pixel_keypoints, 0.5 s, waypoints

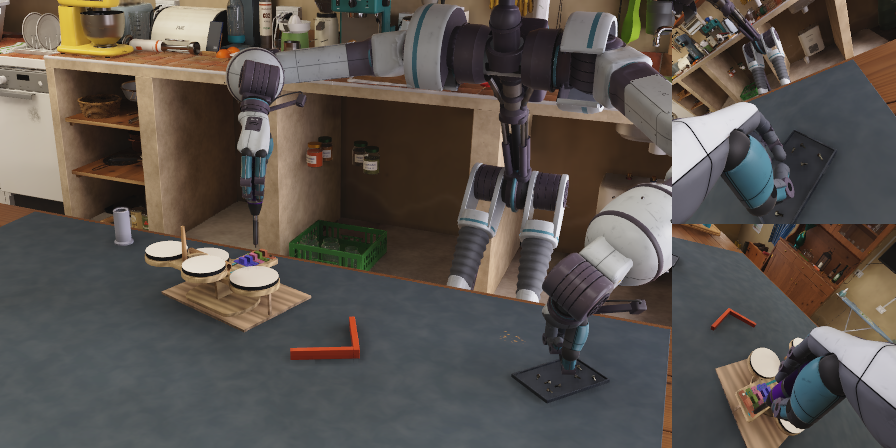R -177 -76 1737, -6 94 34, -10 33 -94, 24, tips 22 36 153, 33 79 154, 9 82 154. L 411 257 1422, 3 92 39, -3 39 -92, 0, tips 24 -45 133, 27 -72 136, 9 -54 93. Base. Camera 1547, 0 -93 -37

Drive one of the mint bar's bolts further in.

R421372501421448497418454505t500524492i499493498m499485494 L729623500i500500500m500499499 B500500500
